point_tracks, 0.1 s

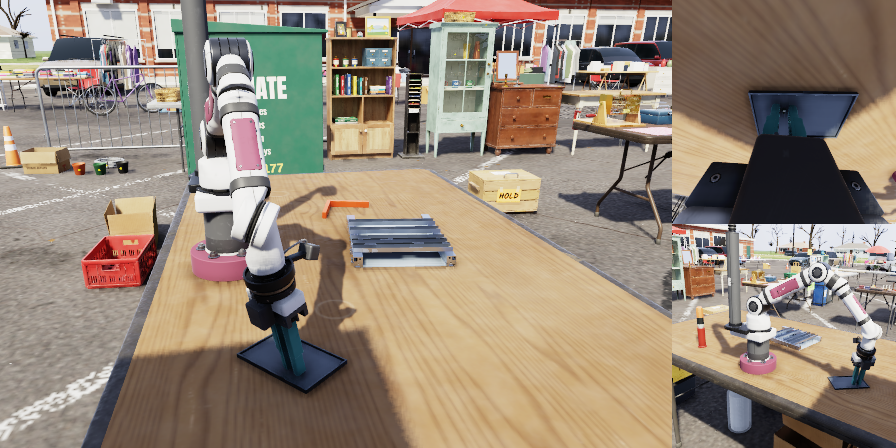R -64 208 752, 16 87 47, -72 -22 65, 12. Camera 455, 0 -95 -32
0: (275.4, 298.3, 0.695)
1: (299.7, 366.5, 0.742)
2: (285.3, 357.8, 0.762)

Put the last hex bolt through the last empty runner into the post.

0: (275.5, 296.4, 0.694)
1: (299.8, 364.7, 0.741)
2: (285.2, 356.2, 0.761)
